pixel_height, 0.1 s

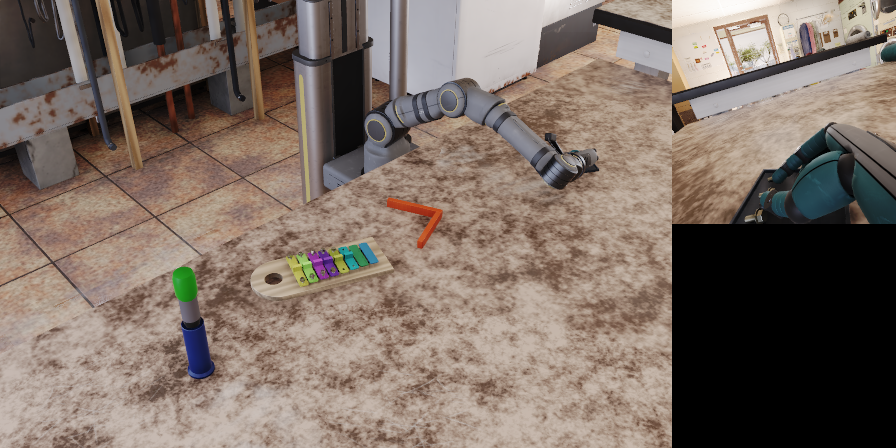R 569 947 1611, -5 45 89, 99 -9 10, 5, tips 13 27 105, 13 51 106, 5 37 62. Base. Camera 967, -2 58 82, 100 3 0

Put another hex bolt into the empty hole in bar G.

R573156013502500501499t500500500i500500500m500500500 B500500500
